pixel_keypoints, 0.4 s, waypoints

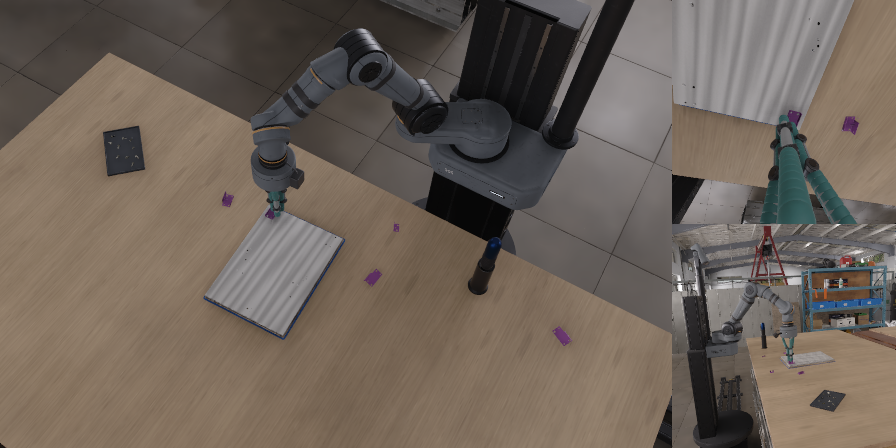R -143 -38 1717, -2 54 84, -85 43 -30, 5. Base. Camera 1475, 2 -54 -84

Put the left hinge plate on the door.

R439433503444474502437479503
